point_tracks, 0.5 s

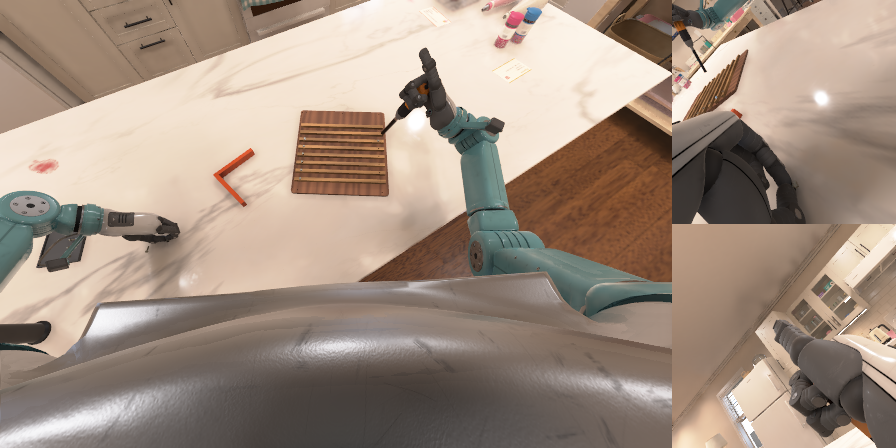R 116 -243 435, -92 28 -28, -27 -96 -8, 0, tips 66 95 79, 22 38 60, 5 35 56. L -429 36 581, 6 36 93, -96 29 -5, 0, tips 18 -38 105, 19 -51 107, 6 -44 70. Base. Head -4 68. Camera 550, 0 -38 -93
0: (443.1, 90.8, 0.469)
1: (396.1, 103.2, 0.436)
2: (393.5, 92.8, 0.434)
3: (0.066, 0.095, 0.079)
4: (0.022, 0.038, 0.060)
5: (0.005, 0.035, 0.056)
10: (126.6, 220.0, 0.469)
11: (165.8, 238.1, 0.580)
12: (173.4, 235.9, 0.581)
13: (0.018, -0.038, 0.105)
14: (0.019, -0.051, 0.107)
15: (0.006, -0.044, 0.070)
base: (0.000, 0.000, 0.000)
head: (-0.068, 1.186)

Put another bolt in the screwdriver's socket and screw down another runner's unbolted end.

0: (443.4, 90.4, 0.468)
1: (396.1, 103.1, 0.435)
2: (393.5, 92.7, 0.434)
3: (0.063, 0.096, 0.079)
4: (0.023, 0.040, 0.059)
5: (0.005, 0.039, 0.055)
10: (112.8, 214.0, 0.440)
11: (156.8, 234.4, 0.551)
12: (164.9, 232.0, 0.552)
13: (0.018, -0.044, 0.104)
14: (0.020, -0.046, 0.104)
15: (0.006, -0.044, 0.065)
